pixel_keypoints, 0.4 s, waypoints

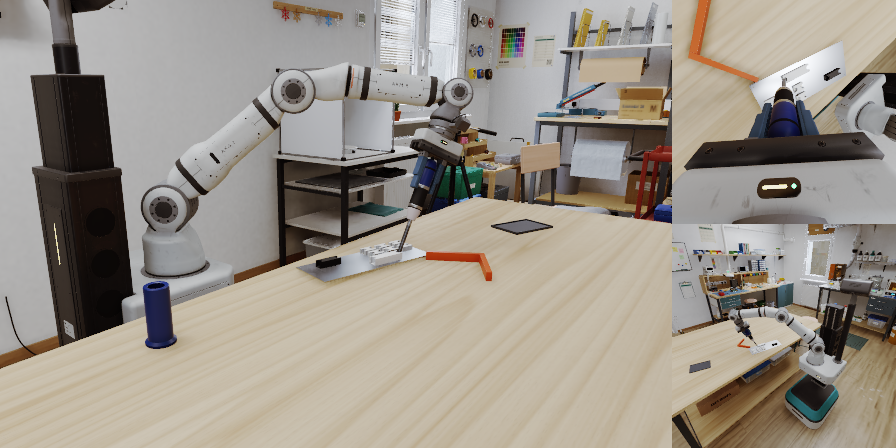R 200 -88 1198, -34 94 -3, -86 -32 -39, 33. Base. Camera 1147, 0 -97 -25

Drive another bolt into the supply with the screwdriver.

R602366499589440494582436505
